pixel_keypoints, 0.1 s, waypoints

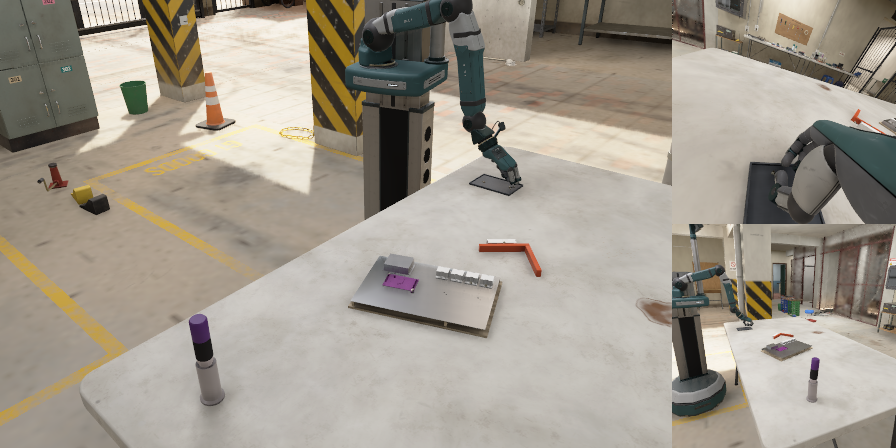R 575 -134 1863, 38 75 54, 32 44 -84, 2, tips 17 35 106, 18 59 108, 6 44 74. Base. Camera 815, -4 -88 -48

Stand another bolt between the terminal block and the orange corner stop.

R667397502673441500675443504t500500499i500500500m500500500 B500500500
